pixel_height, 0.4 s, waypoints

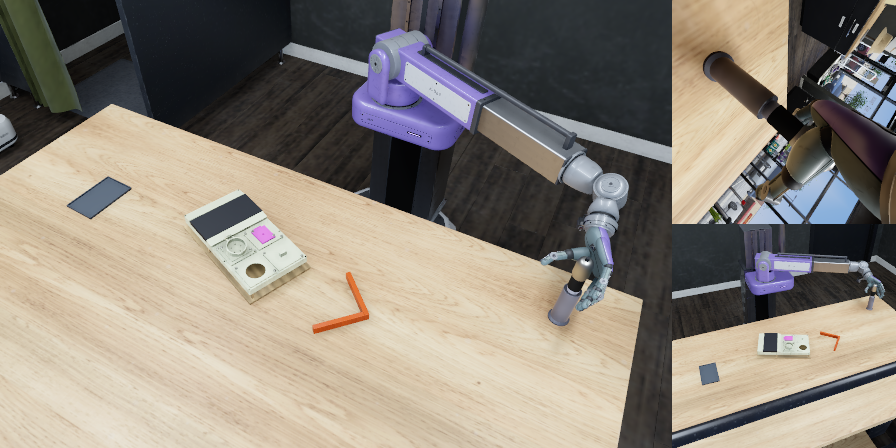R 485 872 698, -86 29 -41, 49 31 -81, 93, tips 15 -10 122, 22 104 119, 4 105 123, -12 106 119, -28 101 98. Base. Camera 1021, 1 71 71, 100 -1 0

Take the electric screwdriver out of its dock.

R562283150500500500500t500500500i499499501m500500500r500500500l500500500
